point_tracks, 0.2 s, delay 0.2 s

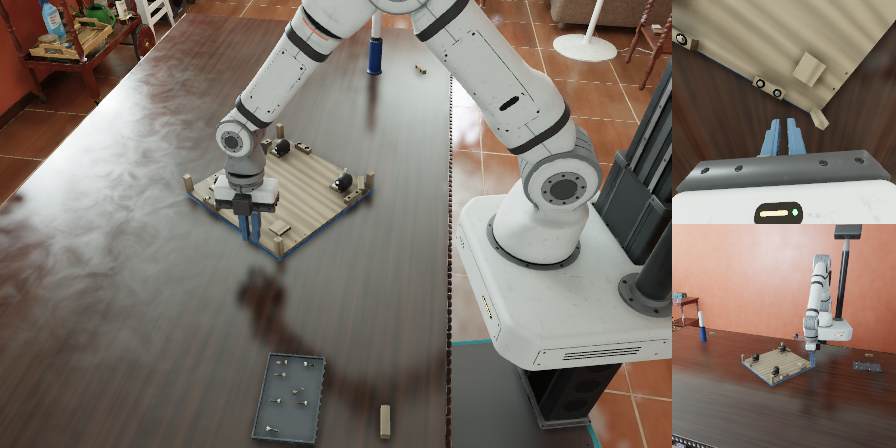R -166 20 1035, -2 79 61, 99 8 -8, 10. Base. Camera 776, 0 -73 -68
0: (245.1, 181.8, 0.962)
1: (242.9, 232.4, 1.036)
2: (257.7, 233.7, 1.034)
base: (0.000, 0.000, 0.000)

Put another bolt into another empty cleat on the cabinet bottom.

0: (241.0, 199.2, 0.931)
1: (240.2, 257.8, 0.986)
2: (256.3, 256.4, 0.989)
